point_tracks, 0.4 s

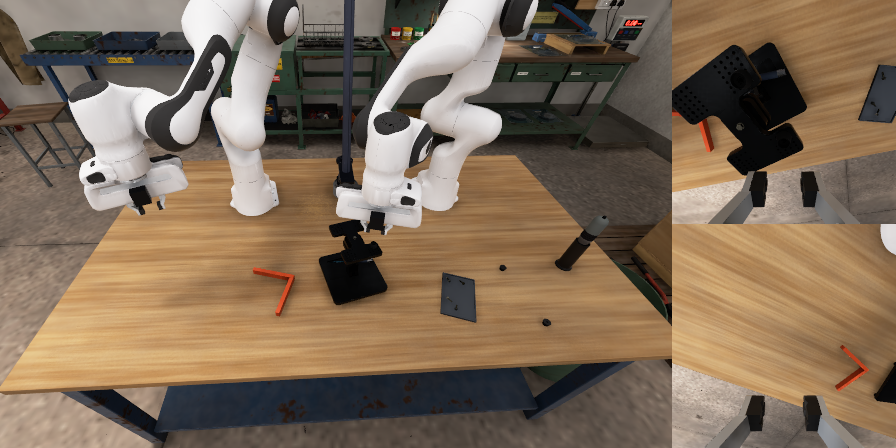R -456 -42 745, -2 73 69, 88 -31 35, 32. L 100 12 762, -2 73 68, 98 15 -13, 28. Camera 770, 1 -72 -69
0: (127.5, 164.2, 0.663)
1: (137.8, 209.2, 0.736)
2: (161.0, 203.0, 0.755)
10: (380.5, 189.2, 0.680)
11: (384.4, 229.0, 0.759)
12: (365.4, 226.2, 0.765)

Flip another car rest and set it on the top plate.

0: (127.5, 164.2, 0.663)
1: (137.7, 209.2, 0.736)
2: (161.0, 203.0, 0.755)
10: (382.9, 188.4, 0.677)
11: (386.6, 228.4, 0.756)
12: (367.5, 225.6, 0.762)
